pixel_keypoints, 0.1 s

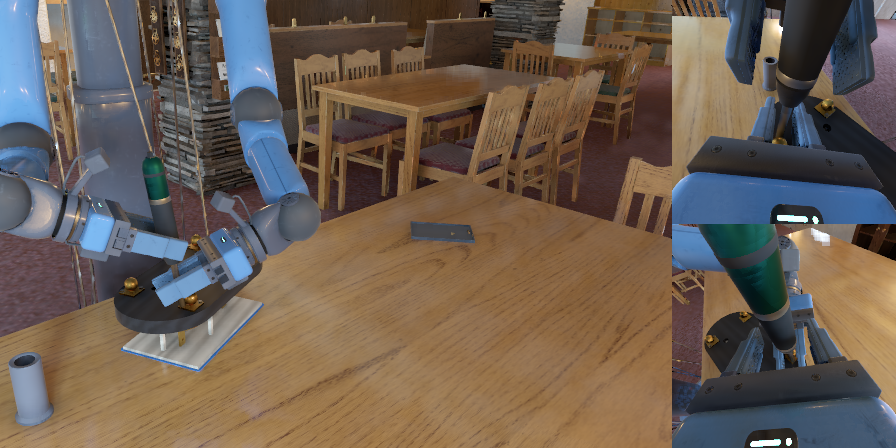R -237 24 871, 81 24 54, 46 31 -83, 62. L -250 96 893, -85 48 -22, -40 -31 86, 26. Base. Camera 573, 3 -92 -38

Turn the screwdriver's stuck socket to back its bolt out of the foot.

R247495501329513489338532512 L401535498327588496331606501 B500500500
